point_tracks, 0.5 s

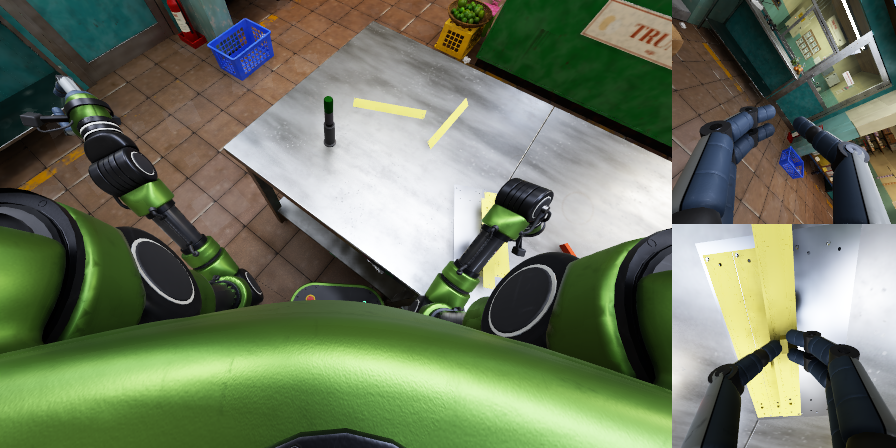R 462 43 698, 0 36 93, -98 -19 7, 5, tips 0 -11 145, 12 11 147, -12 10 147. L -571 -253 493, -83 -43 35, 24 -85 -47, 19, tips 0 19 145, 12 -18 147, -12 -18 147. Base. Camera 1480, 0 -36 -93
0: (520.3, 222.8, 0.586)
1: (494.8, 238.4, 0.697)
2: (486.3, 236.8, 0.699)
3: (0.000, -0.011, 0.145)
4: (0.012, 0.011, 0.147)
5: (-0.012, 0.010, 0.147)
10: (89.7, 117.8, 0.451)
11: (60.2, 92.1, 0.484)
12: (66.0, 112.5, 0.502)
13: (0.000, 0.019, 0.145)
14: (0.012, -0.018, 0.147)
15: (-0.012, -0.018, 0.147)
base: (0.000, 0.000, 0.000)

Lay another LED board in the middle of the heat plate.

0: (511.1, 210.7, 0.624)
1: (487.6, 227.0, 0.735)
2: (481.0, 225.9, 0.736)
3: (0.000, -0.009, 0.145)
4: (0.012, 0.009, 0.147)
5: (-0.012, 0.009, 0.146)
10: (89.6, 117.9, 0.451)
11: (60.0, 92.1, 0.484)
12: (65.9, 112.6, 0.502)
13: (0.000, 0.018, 0.145)
14: (0.012, -0.017, 0.147)
